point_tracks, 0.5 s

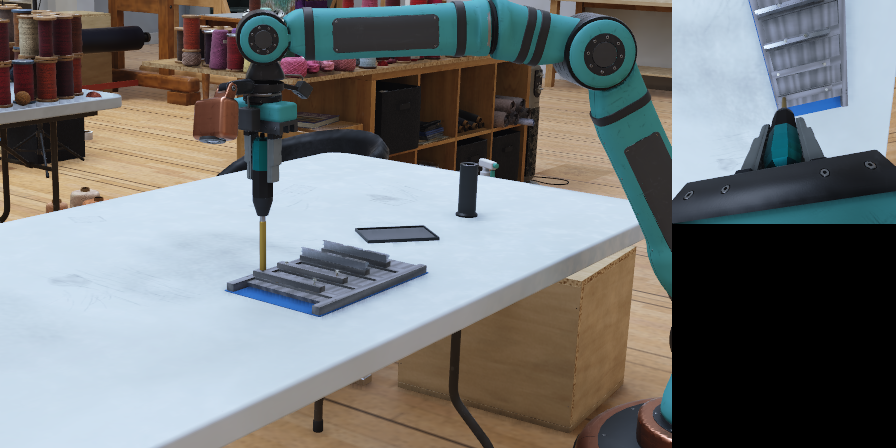R -121 -84 1832, -1 97 25, 80 16 -58, 34. Base. Camera 572, 2 -97 -25
0: (261.7, 100.1, 1.802)
1: (249.9, 170.1, 1.848)
2: (274.4, 174.5, 1.817)
base: (0.000, 0.000, 0.000)

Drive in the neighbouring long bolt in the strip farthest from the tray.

0: (262.0, 102.5, 1.803)
1: (252.5, 172.8, 1.846)
2: (272.4, 176.4, 1.820)
